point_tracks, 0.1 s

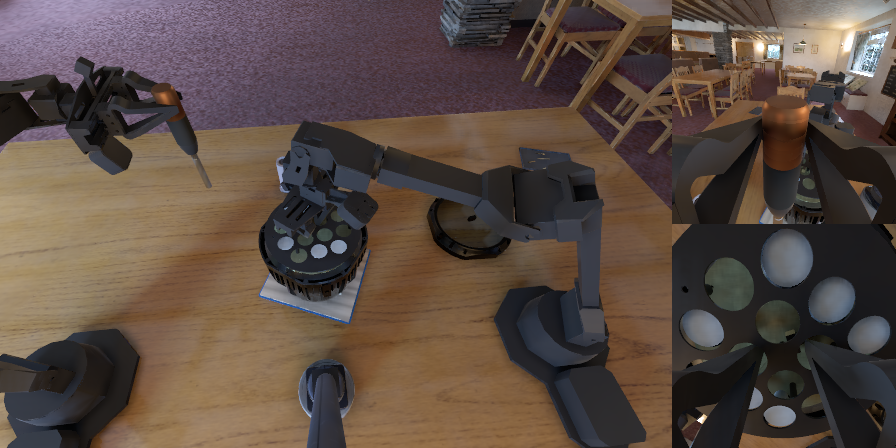R -43 8 585, -1 58 81, 54 -68 50, 34. L -233 -169 438, 99 -6 13, 13 80 -58, 30. Head -6 54. Camera 659, 0 -59 -81
0: (308.7, 183.8, 0.487)
1: (303.7, 237.3, 0.571)
2: (320.2, 217.6, 0.598)
10: (77.8, 104.5, 0.422)
11: (167.6, 114.4, 0.423)
12: (174.1, 93.8, 0.452)
head: (-0.104, 0.942)

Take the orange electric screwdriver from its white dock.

0: (308.7, 183.8, 0.487)
1: (301.5, 240.1, 0.568)
2: (322.2, 215.2, 0.602)
10: (77.9, 104.5, 0.422)
11: (168.1, 113.2, 0.424)
12: (173.9, 94.7, 0.451)
